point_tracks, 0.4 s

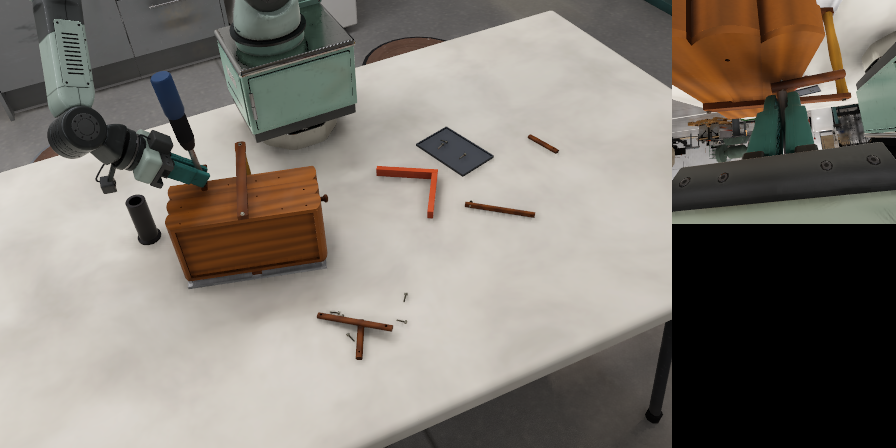R -247 -88 1157, 74 26 63, -37 -63 69, 10. Camera 920, -8 -71 -70
0: (136.5, 152.9, 1.082)
1: (200.2, 179.3, 1.147)
2: (196.6, 169.7, 1.168)

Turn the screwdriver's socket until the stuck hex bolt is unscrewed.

0: (141.3, 162.3, 1.063)
1: (201.9, 178.7, 1.147)
2: (196.5, 173.6, 1.159)
